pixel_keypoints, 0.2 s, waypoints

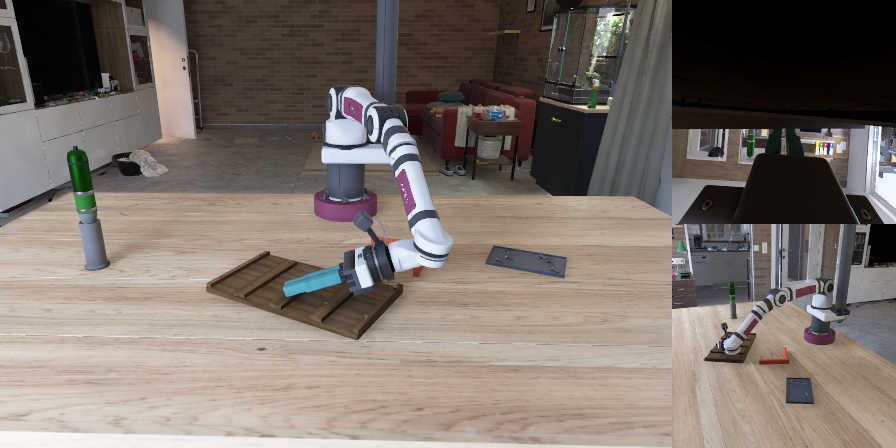R -74 108 811, -95 29 14, -4 33 -94, 6. Camera 410, 0 -94 -34

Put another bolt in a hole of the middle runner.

R522566501456591498455599504
